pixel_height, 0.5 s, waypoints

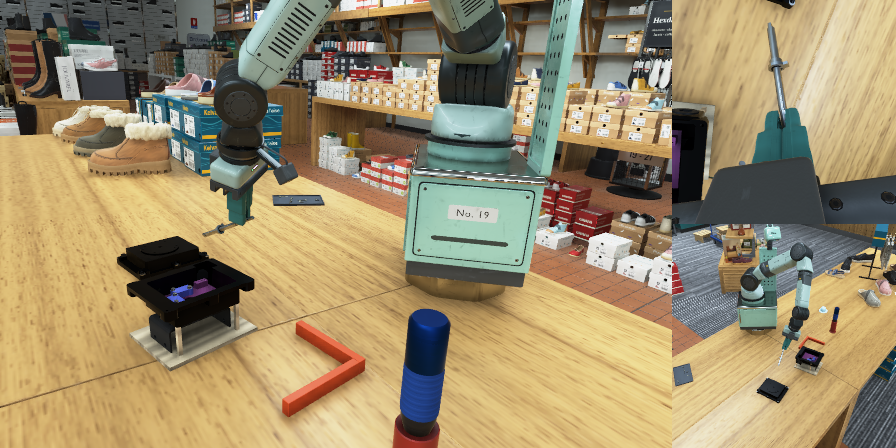R -154 245 756, -11 91 39, 37 -33 87, 5. Camera 389, 1 32 95, 100 -4 0

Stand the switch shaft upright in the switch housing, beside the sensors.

R220195186501453456495
